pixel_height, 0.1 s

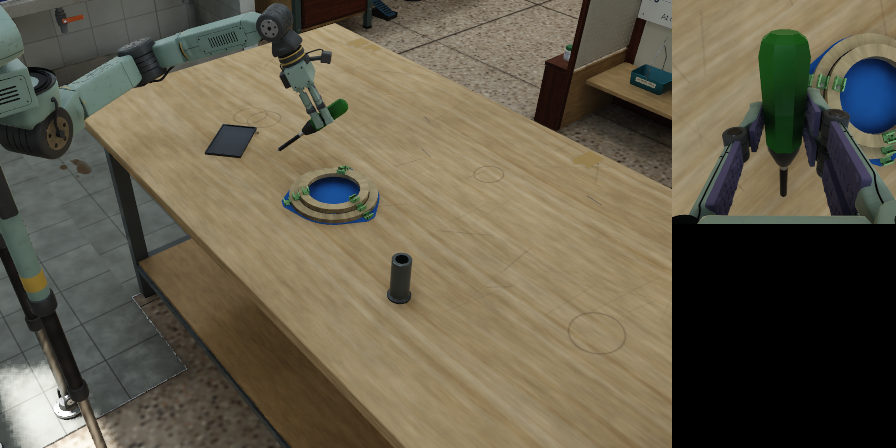R -32 800 1431, 43 90 -11, -4 -11 -99, 33. Base. Camera 927, 0 62 78, 100 0 0

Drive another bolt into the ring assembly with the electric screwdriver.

R328112155503487481487 B500500500
